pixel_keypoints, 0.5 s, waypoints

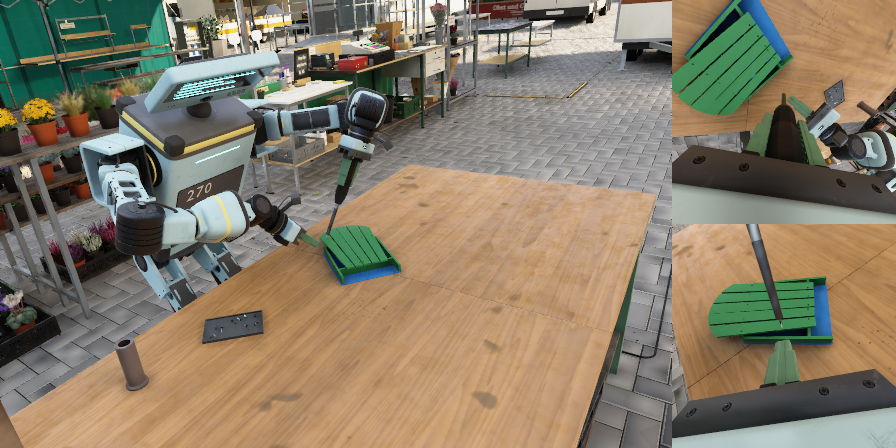R -63 51 1388, 71 41 58, 47 33 -82, 0. L 26 -119 1369, -31 93 19, -54 -1 -84, 33. Base. Camera 1484, -9 -91 -41

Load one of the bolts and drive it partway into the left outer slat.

R481499522507531519511535519 L533385470530450498534447476 B500500500
